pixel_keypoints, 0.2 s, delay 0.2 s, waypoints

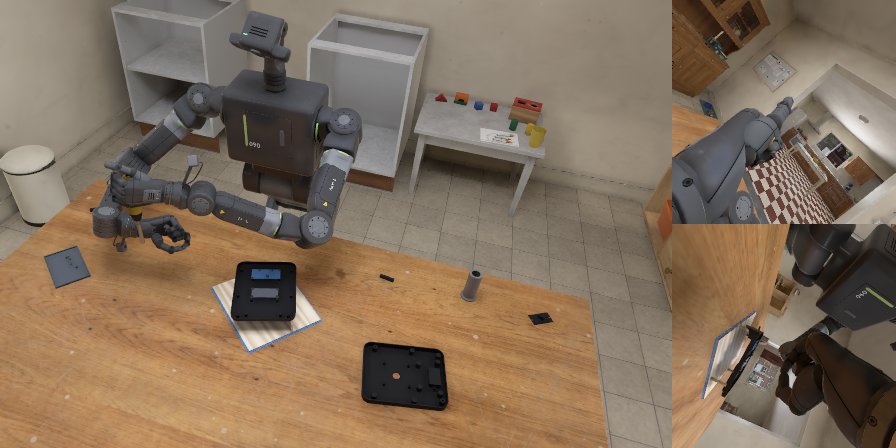R -418 69 1399, 75 59 -30, 62 -48 62, 0, tips 17 39 107, 19 52 109, 6 45 63, -11 43 56, -22 42 51. L -544 -130 1233, -83 -47 29, 49 -37 79, 0, tips 66 -95 80, 21 -37 71, 5 -33 68, -11 -36 71, -29 -44 73. Base. Camera 1126, 7 -76 -65

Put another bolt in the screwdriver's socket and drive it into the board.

R321498499346538500352533500t504522485i505481484m500499500r501500500l500500500 L324457506301417518294420520t498499500i500499497m500498496r500499496l500500499 B500500500
